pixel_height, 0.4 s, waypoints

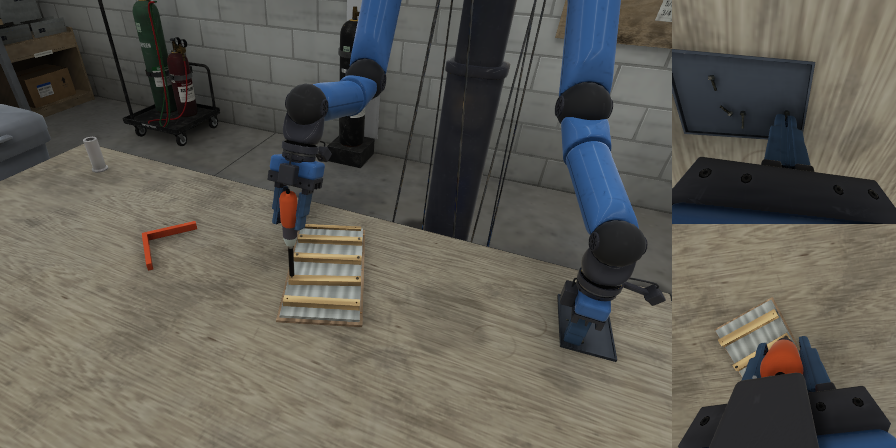R -90 488 701, -17 93 -33, -92 -3 38, 39. L 459 650 552, 1 100 0, -45 0 -89, 2. Base. Camera 665, 0 58 82, 100 -1 0

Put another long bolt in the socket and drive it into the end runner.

R288221172501500499463 L572336013500500500499 B500500500
